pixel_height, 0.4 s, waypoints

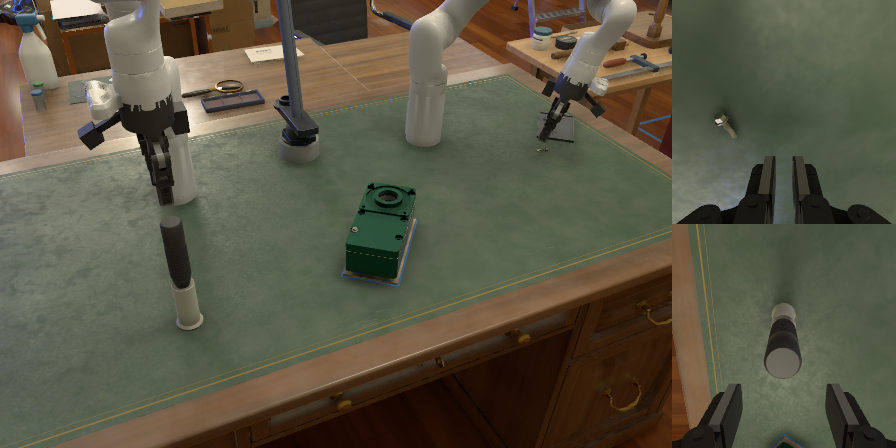R -267 527 805, 0 100 0, -40 0 92, 54. L 521 751 1379, -29 96 -4, -41 -16 -90, 11. Camera 829, 0 60 80, 100 0 0

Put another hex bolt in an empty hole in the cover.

R160181301 L554123079516458486504
